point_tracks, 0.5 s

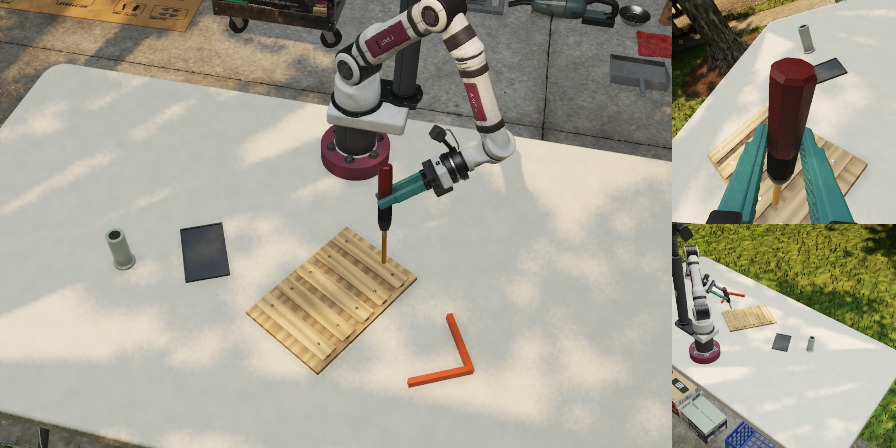R 94 -49 1392, -89 42 17, -4 -45 89, 28. Camera 1241, 1 -63 -77
0: (437.3, 172.4, 1.373)
1: (383.4, 203.4, 1.371)
2: (381.0, 193.6, 1.414)

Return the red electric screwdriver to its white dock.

0: (382.5, 160.1, 1.337)
1: (326.5, 187.8, 1.351)
2: (326.1, 183.0, 1.368)
